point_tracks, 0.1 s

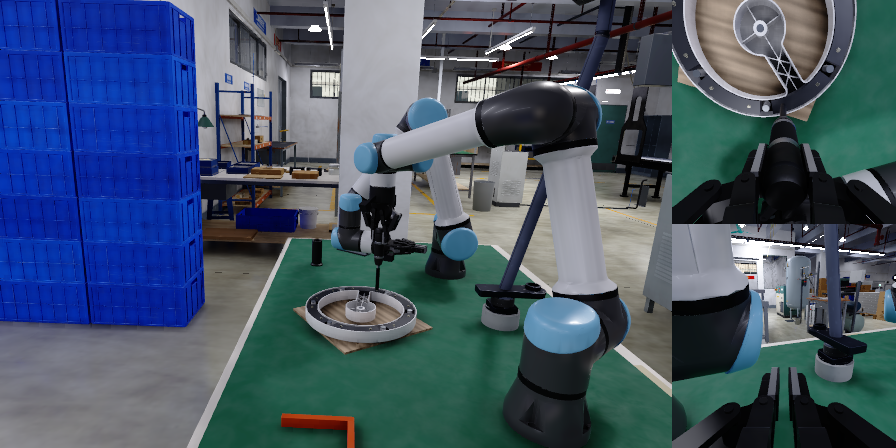R 270 81 1420, 93 11 -34, -36 21 -91, 8. L 132 33 1307, -3 97 23, -76 -17 63, 29. Camera 542, 3 -97 -23
0: (382.1, 243.1, 1.461)
1: (418.6, 246.7, 1.433)
2: (417.0, 248.9, 1.408)
10: (381.1, 194.5, 1.279)
11: (372.3, 232.4, 1.323)
12: (385.7, 235.5, 1.292)

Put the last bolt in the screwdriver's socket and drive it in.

0: (382.1, 243.1, 1.461)
1: (418.6, 246.6, 1.434)
2: (417.0, 248.9, 1.407)
10: (381.2, 195.7, 1.280)
11: (376.1, 234.5, 1.314)
12: (381.6, 235.8, 1.302)
